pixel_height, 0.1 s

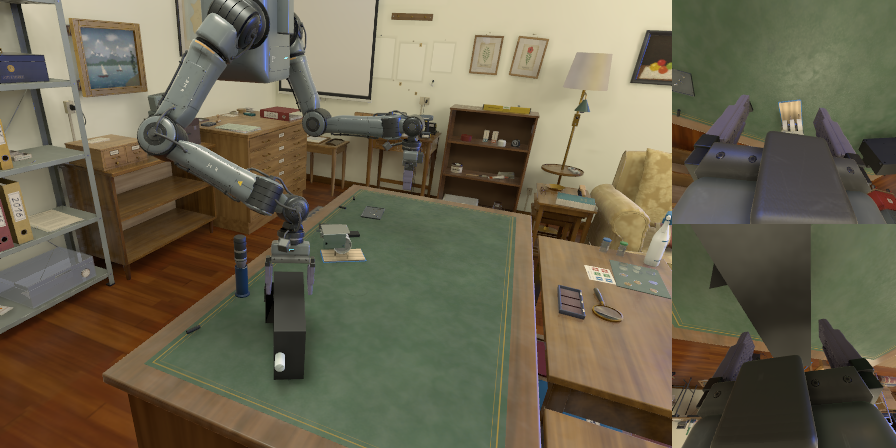R -91 580 910, 0 97 -26, 100 2 9, 94. L 285 450 1466, 0 100 0, -16 0 -99, 94. Base. Camera 750, 2 40 92, 100 -5 0

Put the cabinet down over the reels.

R288291161500500500500 L406181300
